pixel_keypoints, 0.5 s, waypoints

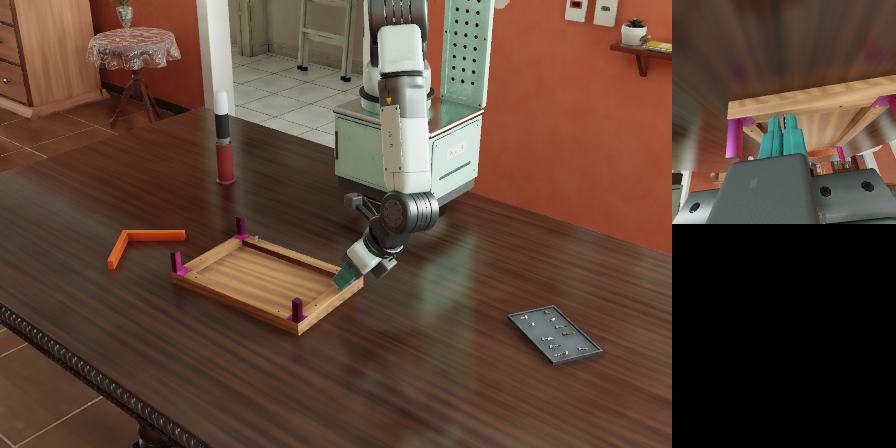R 14 100 1484, -48 54 69, -58 39 -71, 6. Camera 815, 0 -89 -46

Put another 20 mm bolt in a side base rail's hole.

R540531501510579499504586502
